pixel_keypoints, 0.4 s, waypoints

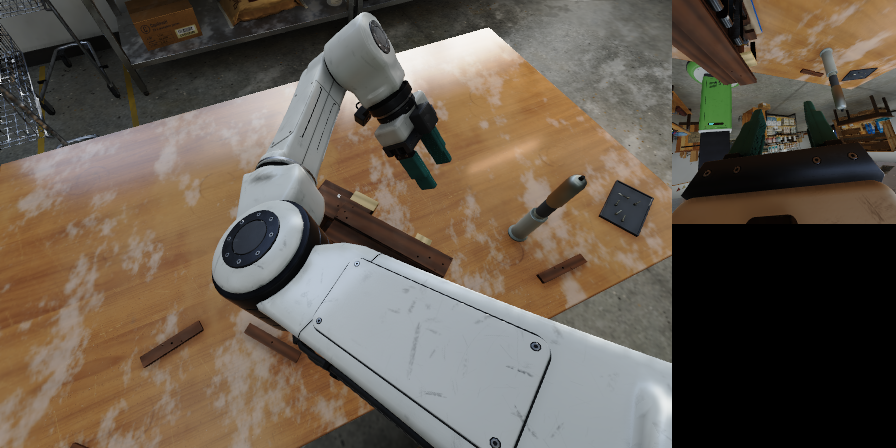R 169 -94 538, 61 66 44, 53 -75 40, 55. Base. Head -24 62. Camera 717, 0 -47 -88

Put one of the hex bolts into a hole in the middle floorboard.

R560332500587440500605396500 B498392497
